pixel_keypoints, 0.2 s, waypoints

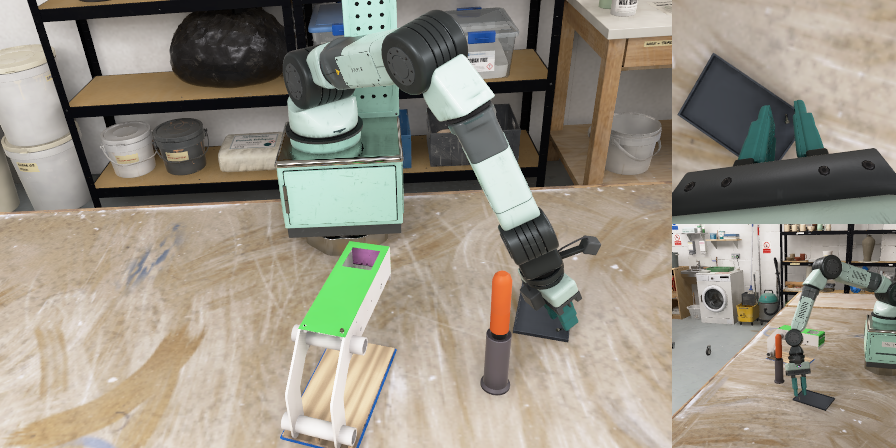R 403 163 1146, 46 65 61, 40 46 -79, 24. Camera 1579, -8 -84 -54

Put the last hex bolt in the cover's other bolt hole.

R706577502718629497729645506
